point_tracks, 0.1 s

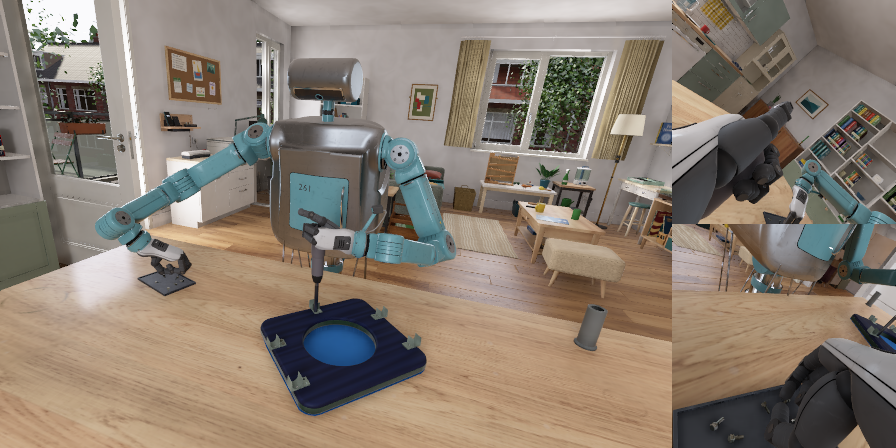R -481 154 984, -6 84 54, 99 -1 12, 0, tips 18 36 106, 19 58 108, 6 43 74. L -87 2 808, -78 -30 55, 61 -16 78, 0, tips 66 -95 80, 22 -33 66, 5 -30 62. Base. Camera 497, 7 -95 -30
0: (165.1, 242.0, 0.919)
1: (170.6, 274.5, 0.983)
2: (177.6, 274.3, 0.985)
3: (0.018, 0.036, 0.106)
4: (0.019, 0.058, 0.108)
5: (0.006, 0.043, 0.074)
10: (338.1, 239.9, 0.743)
11: (302.6, 223.2, 0.816)
12: (296.9, 224.5, 0.801)
13: (0.066, -0.095, 0.080)
14: (0.022, -0.033, 0.066)
15: (0.005, -0.030, 0.062)
base: (0.000, 0.000, 0.000)

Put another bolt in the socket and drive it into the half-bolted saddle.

0: (165.6, 243.7, 0.923)
1: (171.1, 275.9, 0.987)
2: (178.1, 275.8, 0.989)
5: (0.006, 0.043, 0.075)
10: (337.9, 241.7, 0.744)
11: (302.6, 224.2, 0.817)
12: (296.9, 225.6, 0.802)
13: (0.063, -0.096, 0.080)
14: (0.022, -0.036, 0.061)
15: (0.005, -0.034, 0.058)
